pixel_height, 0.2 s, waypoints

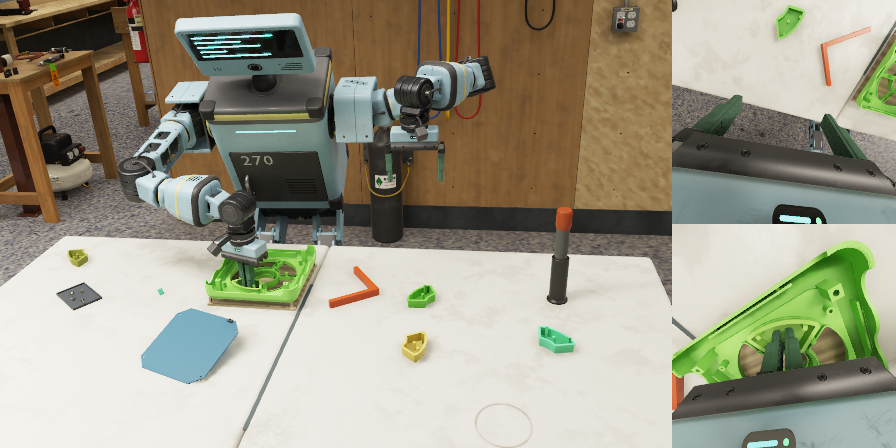R -275 830 1451, 0 100 1, -87 0 50, 5. L 155 594 1514, 0 100 0, -99 0 15, 110. Base. Camera 868, -3 42 91, 100 7 0

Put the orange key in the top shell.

R248284033500500500495 L414175274 B500500500
